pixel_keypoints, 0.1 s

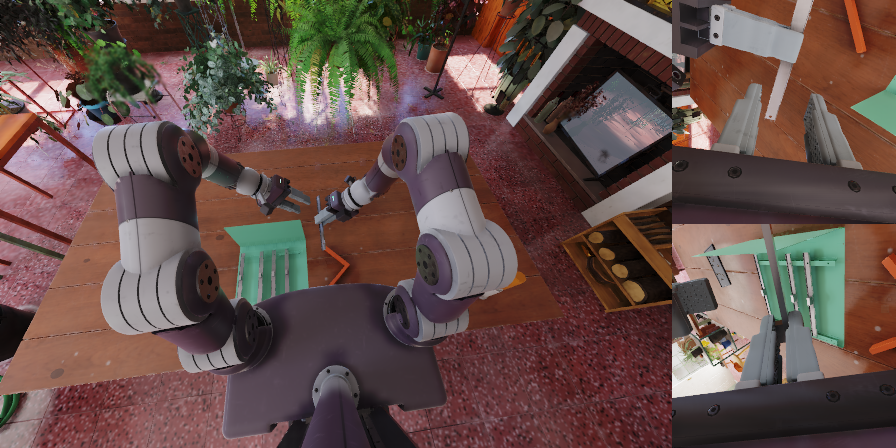R -49 -13 729, -70 43 57, 70 28 66, 11. L -109 -62 704, 70 28 66, -69 51 52, 41. Base. Camera 1616, 0 -50 -87

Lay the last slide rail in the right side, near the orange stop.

R511466500481492504486494495 L430451495459483487470461503 B500500500
